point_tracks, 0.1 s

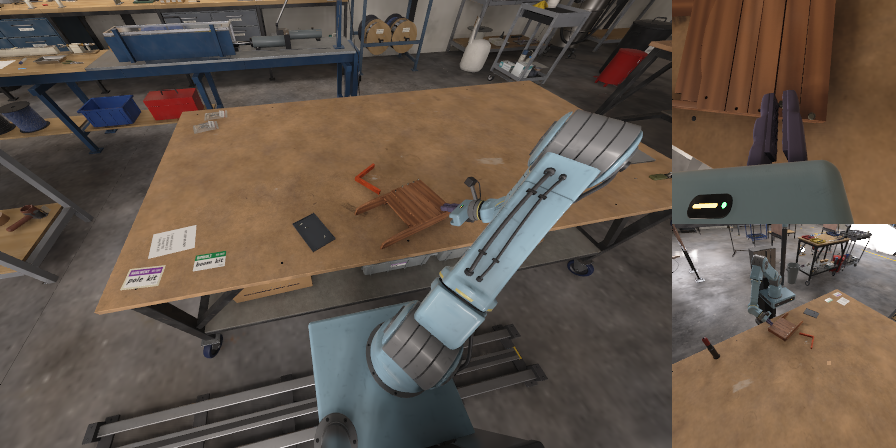R 395 -62 800, -55 -15 82, 75 -53 40, 6. Base. Camera 675, 0 -61 -79
0: (482.0, 209.3, 0.702)
1: (443.4, 207.6, 0.795)
2: (447.4, 204.0, 0.805)
base: (0.000, 0.000, 0.000)

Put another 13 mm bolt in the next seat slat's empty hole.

0: (483.0, 210.2, 0.701)
1: (444.8, 208.2, 0.796)
2: (447.9, 205.4, 0.804)
